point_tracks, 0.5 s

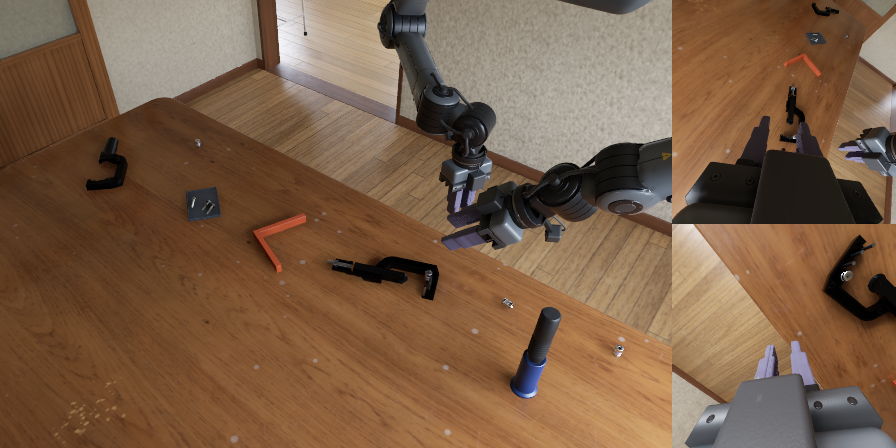R 268 -37 1241, 0 75 66, -90 29 -33, 22. L 202 12 968, -65 28 71, 31 -75 58, 40. Base. Camera 1664, 0 -75 -66
0: (466.4, 160.9, 1.161)
1: (465.8, 203.4, 1.248)
2: (450.0, 208.8, 1.234)
10: (515.3, 209.4, 0.883)
11: (456.8, 217.0, 0.985)
12: (450.1, 243.6, 0.950)
base: (0.000, 0.000, 0.000)

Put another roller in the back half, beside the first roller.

0: (466.3, 160.6, 1.162)
1: (466.2, 203.0, 1.248)
2: (450.3, 208.6, 1.234)
10: (546.8, 210.0, 0.976)
11: (491.9, 242.0, 1.059)
12: (489.6, 255.1, 1.007)
